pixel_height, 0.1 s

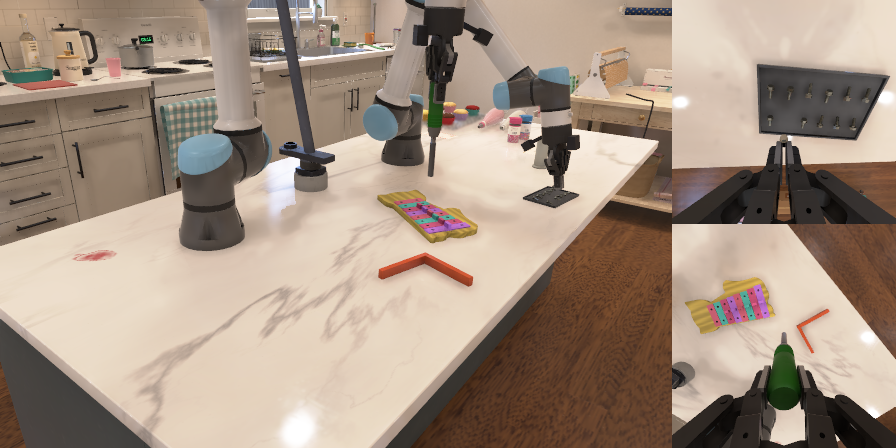R 202 161 1055, -1 100 0, 11 0 -99, 29. L 613 447 1360, 15 97 -17, 68 2 73, 3. Camera 516, 0 39 92, 100 -1 0

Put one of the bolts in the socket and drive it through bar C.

R436088356500500500471 L557172091500491512497
